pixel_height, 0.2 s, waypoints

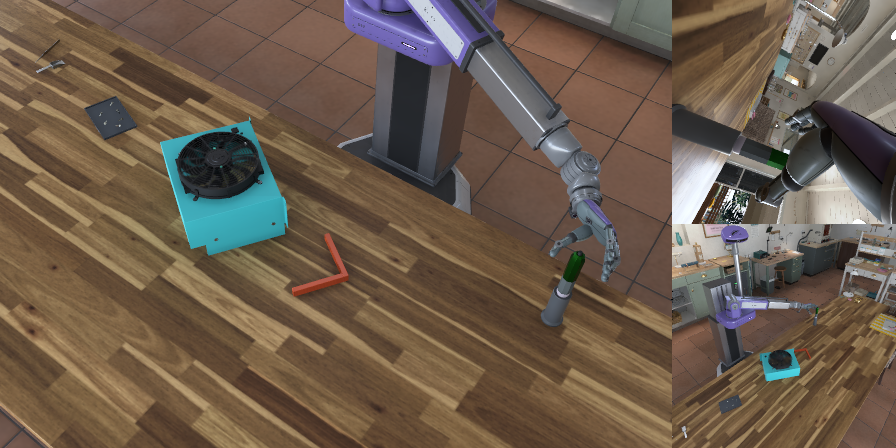R 502 1179 863, -62 22 -75, 75 -13 -65, 93, tips 15 -10 122, 21 103 119, 4 105 123, -13 106 120, -28 101 98. Base. Camera 1344, 0 77 63, 100 0 0

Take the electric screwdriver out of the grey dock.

R579269137504506516500t500500500i500500500m500500500r500499500l500500500
